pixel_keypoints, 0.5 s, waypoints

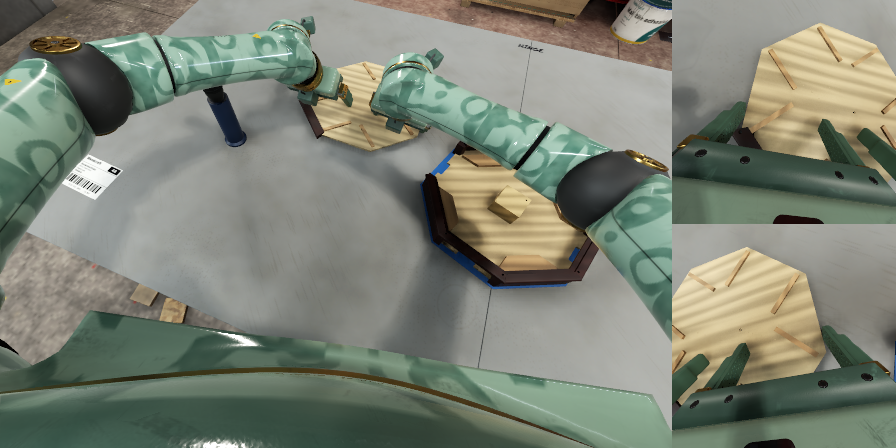R 145 -238 633, 18 -14 97, 91 40 -11, 102. L -22 -303 662, 27 -10 96, 92 32 -23, 102. Base. Camera 491, 0 -43 -90

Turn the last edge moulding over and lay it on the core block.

R565321475534340480582364488 L469284470511329479465316477 B500500500
